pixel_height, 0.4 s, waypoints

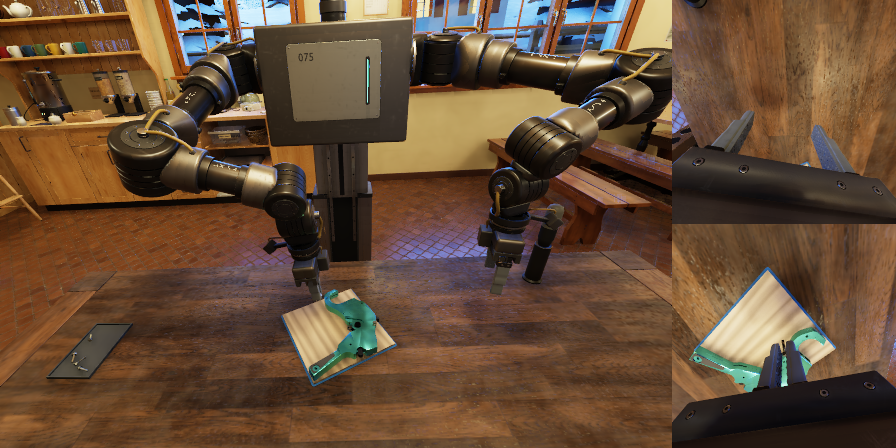R -70 490 543, 11 99 3, 5 -4 100, 8. L 320 430 513, -1 100 0, -29 0 -96, 80. Base. Camera 572, -2 49 87, 100 5 0

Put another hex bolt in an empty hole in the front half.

R353287081499500483492 L492274142500500500500 B500500500
